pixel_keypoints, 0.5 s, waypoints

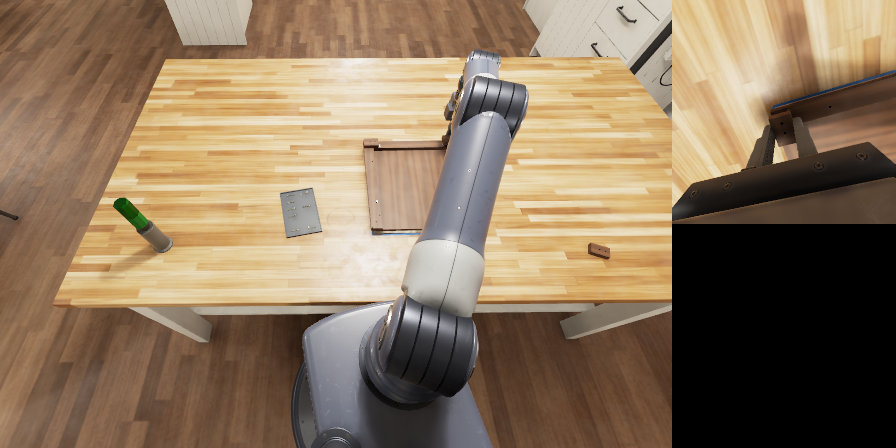R 348 -260 939, 0 52 86, 2 86 -52, 28. Base. Camera 1481, 0 -51 -86

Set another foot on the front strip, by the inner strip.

R628322504612366501615379507 B500500500
